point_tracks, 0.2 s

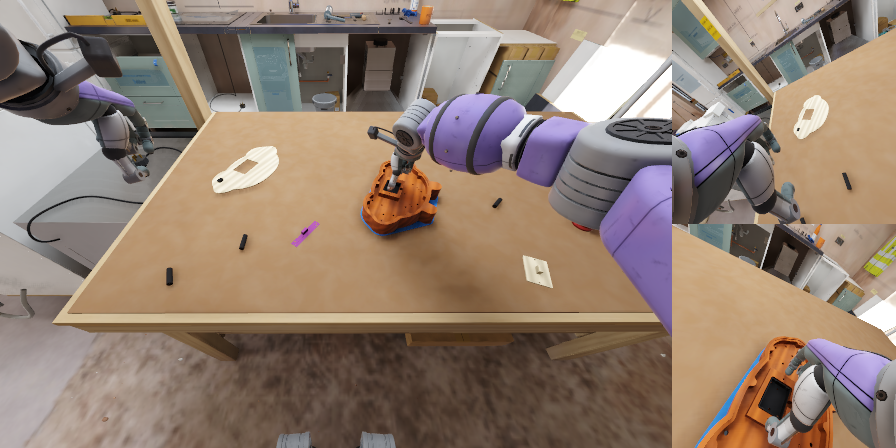R 166 -126 657, -9 70 70, 39 -62 68, 45, tips 15 7 120, 15 89 122, 6 44 70, -10 41 63. L -290 -91 356, 0 64 77, 35 72 -60, 30, tips 16 -15 107, 16 -78 108, 6 -44 74, -10 -40 66. Base. Head 0 50. Camera 1247, 0 -64 -77
0: (405.5, 138.9, 0.573)
1: (390.1, 184.9, 0.636)
2: (395.1, 173.7, 0.679)
3: (0.015, 0.007, 0.120)
4: (0.015, 0.089, 0.122)
5: (0.006, 0.044, 0.070)
6: (-0.010, 0.041, 0.063)
10: (84.3, 77.6, 0.264)
11: (146.3, 174.3, 0.341)
12: (150.9, 155.9, 0.371)
13: (0.016, -0.015, 0.107)
14: (0.016, -0.078, 0.108)
15: (0.006, -0.044, 0.074)
16: (-0.010, -0.040, 0.066)
base: (0.000, 0.000, 0.000)
head: (0.000, 0.871)

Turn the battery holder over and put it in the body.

0: (406.0, 136.6, 0.568)
1: (390.0, 184.5, 0.626)
2: (396.0, 170.9, 0.680)
3: (0.016, -0.006, 0.124)
4: (0.015, 0.098, 0.126)
5: (0.006, 0.043, 0.074)
6: (-0.010, 0.041, 0.065)
10: (84.5, 77.5, 0.264)
11: (146.4, 174.1, 0.341)
12: (151.0, 155.9, 0.371)
